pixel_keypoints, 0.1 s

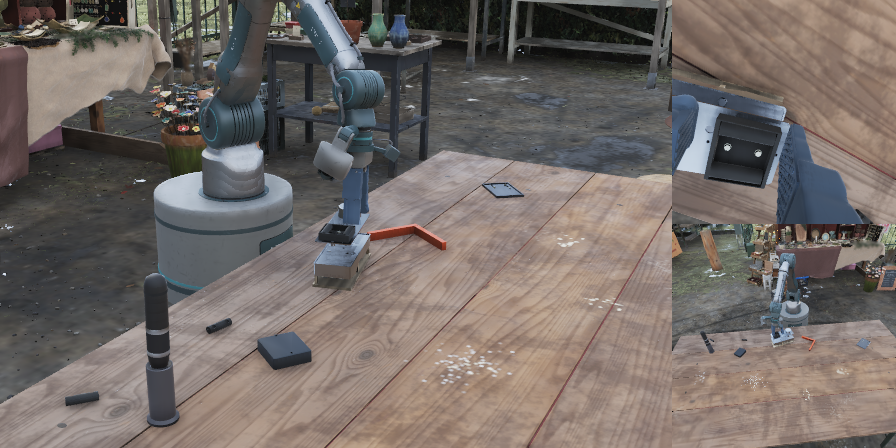R 32 -13 1638, -4 97 23, -24 21 -95, 62. Base. Camera 703, 1 -94 -34

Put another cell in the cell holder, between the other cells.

R523397498525481498515493498
